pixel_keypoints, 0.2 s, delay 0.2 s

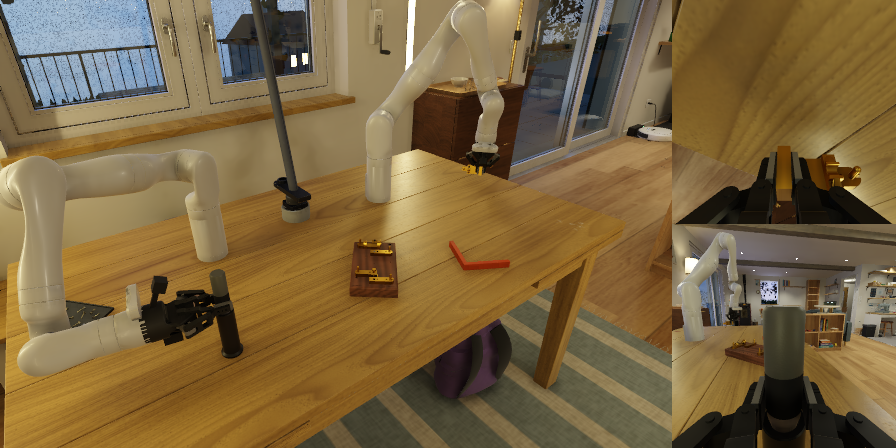R -243 164 865, 91 -23 35, 42 42 -81, 31. L 586 -226 1693, 13 67 73, -96 -11 27, 11. Camera 687, -3 -88 -48

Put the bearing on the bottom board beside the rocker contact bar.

R322643500380608496385625505 L647375500641418483646418485
